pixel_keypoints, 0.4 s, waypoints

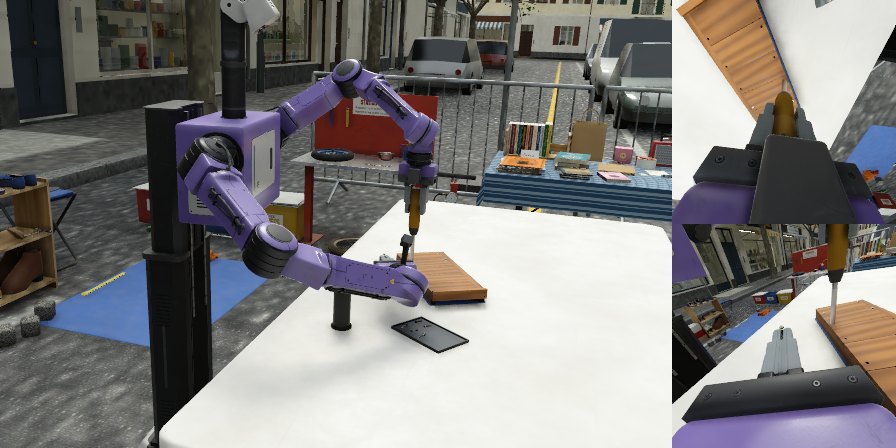R 123 95 1640, -17 -21 96, 99 -1 17, 2. L 212 -41 1736, -4 96 28, -93 -14 34, 29. Base. Camera 1392, 3 -96 -28

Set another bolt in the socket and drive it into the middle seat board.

R560575500545555500551555500 L580388489573454486581456492
